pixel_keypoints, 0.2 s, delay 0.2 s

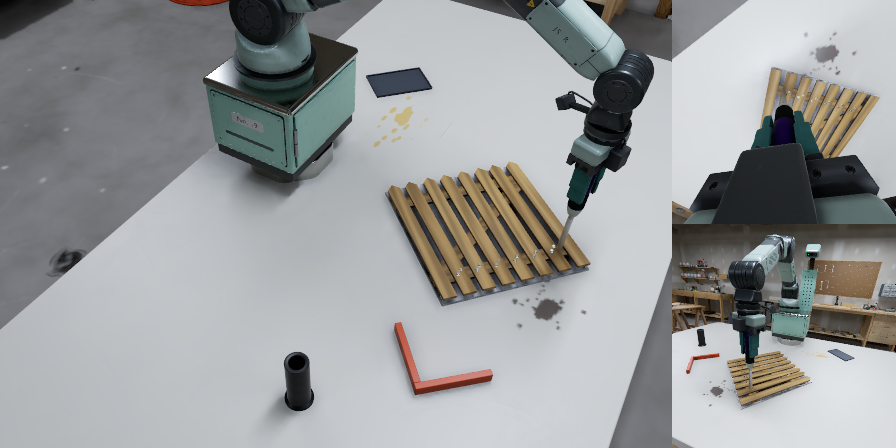R 429 -60 1129, 1 68 73, -75 49 -45, 29. Camera 958, 0 -69 -72

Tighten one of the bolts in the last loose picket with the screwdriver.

R763368502747443496740452507
